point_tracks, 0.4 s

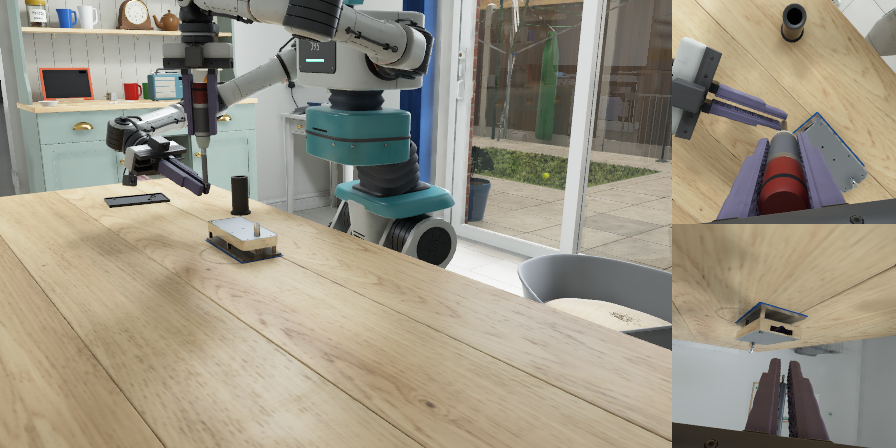R -281 -75 1287, 78 48 -40, 55 -22 81, 9. L -268 -191 1248, 0 97 26, 100 0 -1, 31. Base. Camera 1112, 0 -97 -26
0: (161.3, 161.1, 1.335)
1: (194.6, 187.9, 1.275)
2: (204.8, 185.5, 1.299)
10: (198.1, 66.4, 1.217)
11: (214.3, 127.9, 1.248)
12: (188.8, 127.9, 1.248)
base: (0.000, 0.000, 0.000)

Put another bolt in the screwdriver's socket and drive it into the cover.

0: (159.5, 156.2, 1.344)
1: (191.8, 184.8, 1.286)
2: (202.2, 182.4, 1.309)
10: (200.9, 64.7, 1.212)
11: (209.2, 126.5, 1.243)
12: (199.3, 126.5, 1.243)
